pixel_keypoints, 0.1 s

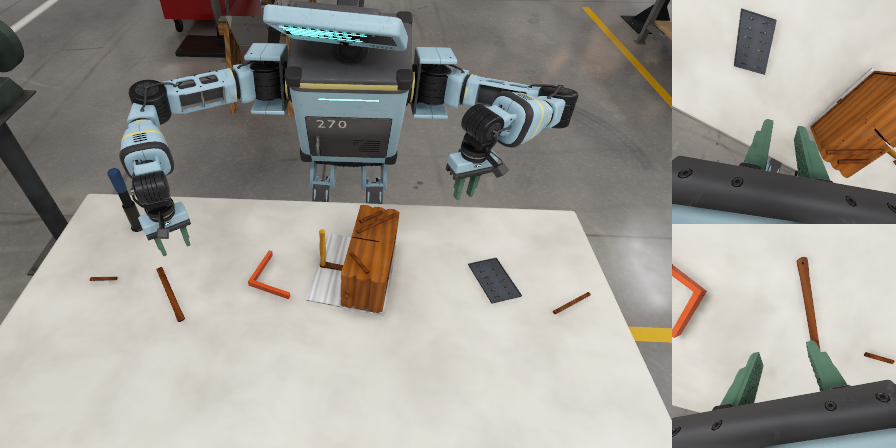R -434 59 1197, 1 70 72, -85 38 -36, 54. L 333 -81 1157, 0 70 71, -96 21 -20, 27. Base. Camera 1823, 0 -70 -71

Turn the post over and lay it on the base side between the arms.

R310485508338523508310539508 L636396500
